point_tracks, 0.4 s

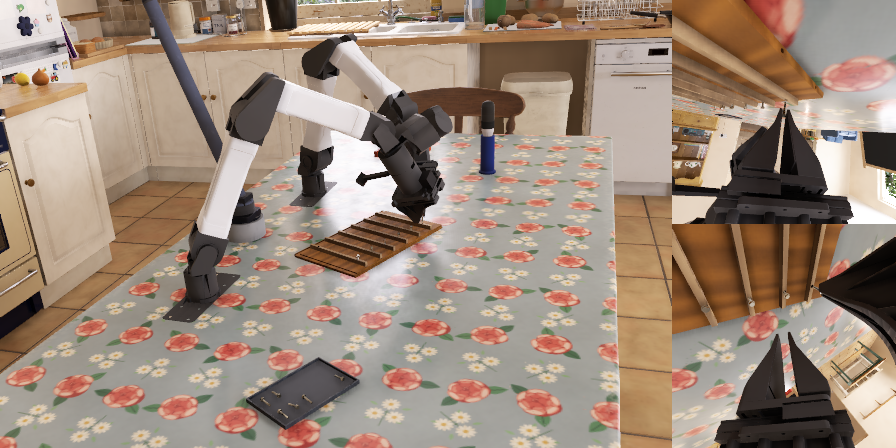R 175 -16 1484, 52 68 52, 39 -73 56, 12. L 199 -27 1573, 6 92 -39, 100 -7 0, 6. Camera 1389, -7 -92 -38
0: (388.6, 176.8, 1.422)
1: (412.5, 221.1, 1.476)
2: (417.1, 210.7, 1.493)
10: (415.1, 165.4, 1.619)
11: (426.3, 210.9, 1.573)
12: (415.1, 211.6, 1.572)

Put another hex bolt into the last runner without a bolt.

0: (388.6, 176.8, 1.422)
1: (412.5, 221.2, 1.475)
2: (417.1, 210.7, 1.493)
10: (415.0, 166.6, 1.620)
11: (425.5, 212.2, 1.573)
12: (415.5, 212.8, 1.573)
